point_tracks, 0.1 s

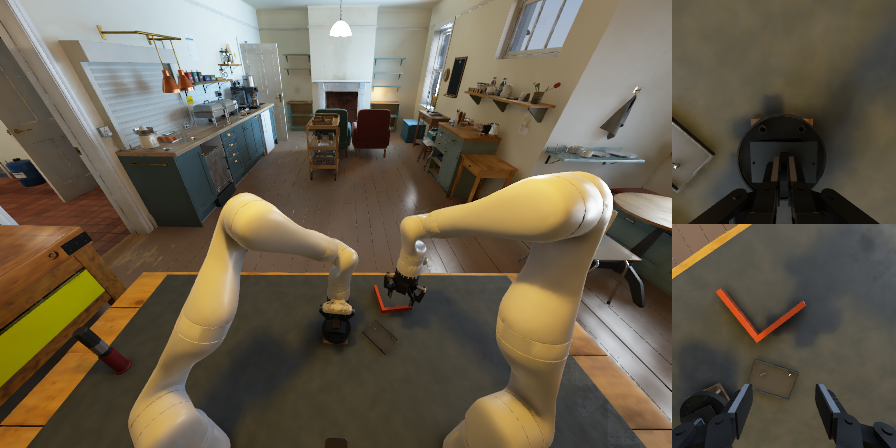R 231 261 797, 0 82 58, 86 29 -41, 65. L 1 358 824, -5 86 51, -100 -8 4, 7. Camera 843, 0 -82 -58
0: (406.2, 273.2, 0.728)
1: (388.4, 291.5, 0.814)
2: (411.9, 301.7, 0.779)
10: (337.0, 298.1, 0.762)
11: (331.6, 320.1, 0.825)
12: (338.8, 320.7, 0.824)

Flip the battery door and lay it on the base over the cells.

0: (406.1, 273.2, 0.728)
1: (388.4, 291.5, 0.814)
2: (411.8, 301.7, 0.779)
10: (336.3, 298.5, 0.766)
11: (332.2, 320.7, 0.827)
12: (337.6, 321.2, 0.826)
